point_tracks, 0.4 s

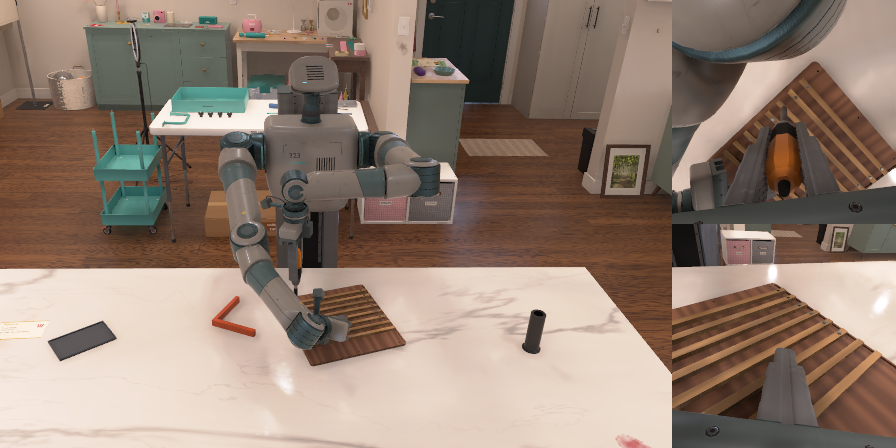R 19 266 1655, 35 5 93, 91 21 -36, 0. L -111 134 1636, -3 89 46, 24 -44 86, 27. Base. Camera 1775, 3 -89 -45
0: (325.9, 323.7, 1.543)
1: (338.5, 318.2, 1.658)
2: (345.2, 320.1, 1.651)
10: (294.3, 233.3, 1.581)
11: (297.1, 267.6, 1.656)
12: (291.9, 276.3, 1.616)
base: (0.000, 0.000, 0.000)

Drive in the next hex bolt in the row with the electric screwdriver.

0: (326.0, 324.6, 1.544)
1: (338.5, 319.4, 1.660)
2: (345.1, 321.3, 1.653)
10: (294.2, 235.2, 1.583)
11: (296.5, 270.3, 1.654)
12: (292.5, 277.2, 1.622)
